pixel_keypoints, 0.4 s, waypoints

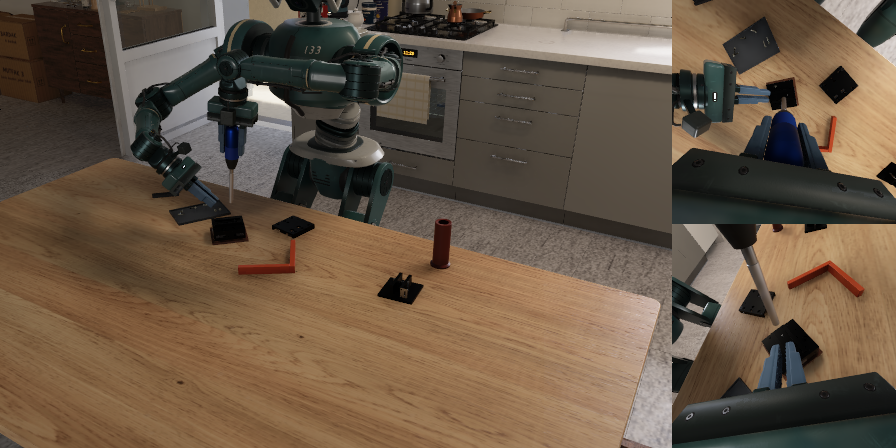R -318 -60 1673, 74 64 18, -20 48 -85, 8. L -253 -184 1594, -10 85 51, 98 18 -12, 35. Base. Camera 1551, 0 -89 -45

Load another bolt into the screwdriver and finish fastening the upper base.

R351396531380446543371457545 L408312480404377492395377481
